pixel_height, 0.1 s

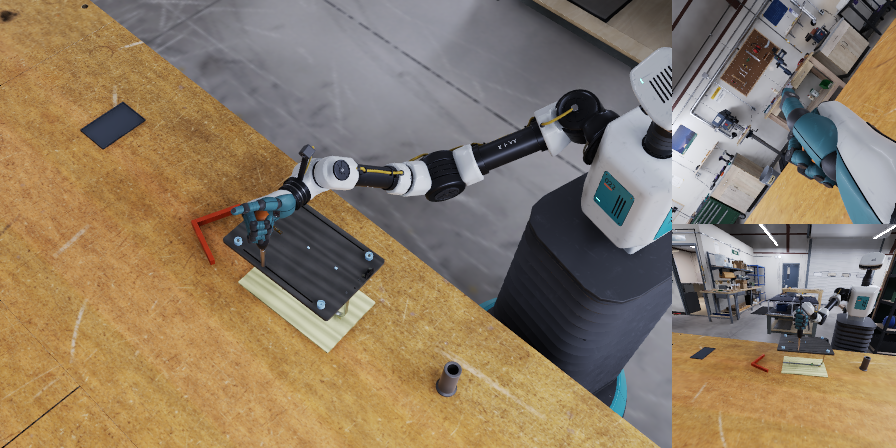R -82 1339 904, 2 -8 -100, -100 -5 -1, 0, tips 54 100 78, 22 32 65, 5 28 62, -11 29 65, -28 37 70. Base. Camera 1703, 4 81 58, 100 -5 0

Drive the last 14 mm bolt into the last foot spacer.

R259242358500500500500t501500500i500503497m500505496r500502495l500500498
